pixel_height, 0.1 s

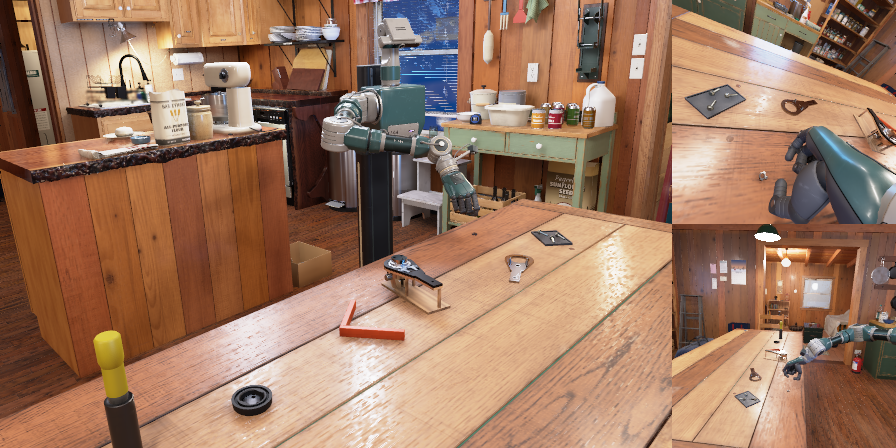R 384 495 1583, 21 98 6, 24 0 -97, 15, tips 17 26 106, 17 69 107, 7 43 75, -10 40 66, -21 39 60. Base. Camera 558, -1 30 95, 100 4 0

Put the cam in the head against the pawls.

R469215063500500500499t500501500i500499500m500500500r500500500l501500500 B500500500
